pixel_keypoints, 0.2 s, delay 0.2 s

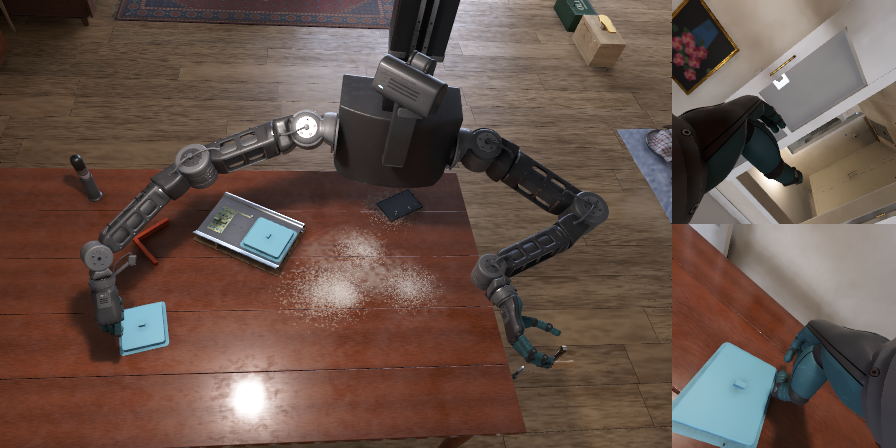R -601 284 1391, -7 63 77, 23 76 -60, 8, tips 18 30 107, 18 63 108, 6 43 74, -10 40 66. L 498 287 1158, 87 44 -23, 49 -67 55, 75, tips 15 -2 125, 21 -92 126, 4 -92 126, -13 -93 122. Base. Camera 1419, 8 -59 -80

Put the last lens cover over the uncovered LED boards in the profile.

R279617511291641512290657509t500500500i500500500m500500499r500500499 L663644500716660498706705502t500499499i500500500m500500500r500500500
